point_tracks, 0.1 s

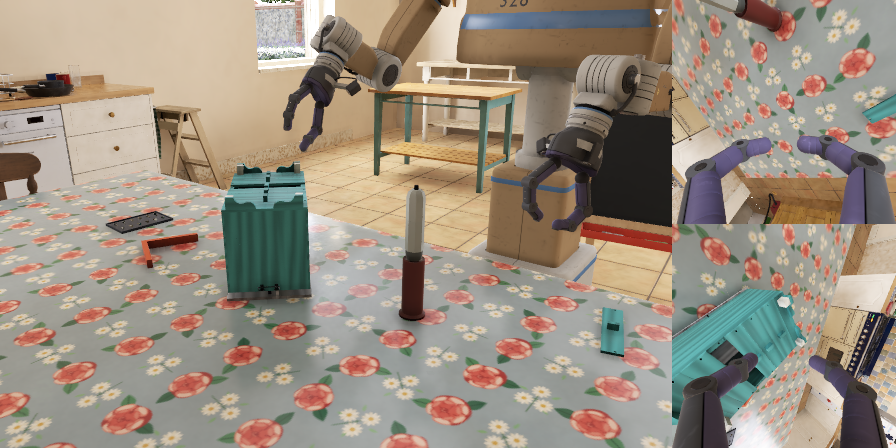R -77 -177 1094, -38 89 -26, -34 -39 -86, 58, tips 0 -38 146, 0 37 147. L 310 3 824, -38 92 3, 85 34 40, 26, tips 0 22 130, 0 -21 131. Base. Camera 494, -1 -94 -33
0: (319.3, 83.0, 1.125)
1: (303.5, 143.4, 1.127)
2: (287.6, 122.2, 1.060)
3: (0.000, -0.038, 0.146)
4: (0.000, 0.037, 0.147)
10: (576.1, 149.8, 0.820)
11: (554.9, 230.0, 0.833)
12: (533.4, 219.7, 0.815)
13: (0.000, 0.022, 0.130)
14: (0.000, -0.021, 0.131)
base: (0.000, 0.000, 0.000)

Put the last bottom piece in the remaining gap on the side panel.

0: (319.2, 83.1, 1.125)
1: (303.4, 143.5, 1.127)
2: (287.5, 122.3, 1.060)
3: (0.000, -0.039, 0.146)
4: (0.000, 0.038, 0.147)
10: (589.8, 170.7, 0.837)
11: (571.8, 248.7, 0.861)
12: (554.0, 243.4, 0.836)
13: (0.000, 0.021, 0.130)
14: (0.000, -0.020, 0.131)
